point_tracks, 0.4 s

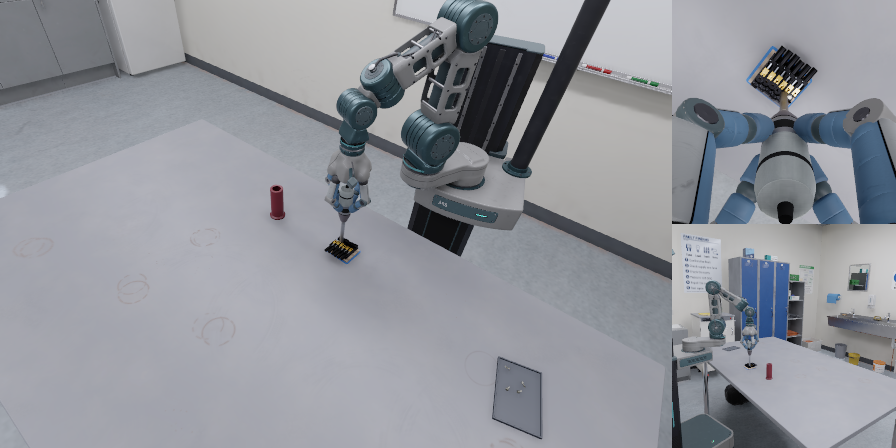R 26 -56 983, -7 74 67, -71 -51 49, 29, tips 0 -24 155, 24 0 155, 0 23 154, -24 0 155. Base. Camera 785, 7 -74 -67
0: (349.2, 163.2, 0.902)
1: (351.5, 206.4, 0.971)
2: (338.1, 197.4, 0.995)
3: (0.000, -0.024, 0.155)
4: (0.024, 0.000, 0.155)
5: (0.000, 0.023, 0.154)
6: (-0.024, 0.000, 0.155)
base: (0.000, 0.000, 0.000)

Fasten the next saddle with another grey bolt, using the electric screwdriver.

0: (349.3, 164.3, 0.903)
1: (349.5, 205.9, 0.976)
2: (340.2, 199.6, 0.992)
3: (0.000, -0.005, 0.145)
4: (-0.011, 0.003, 0.131)
5: (0.000, -0.009, 0.133)
6: (0.010, 0.003, 0.132)
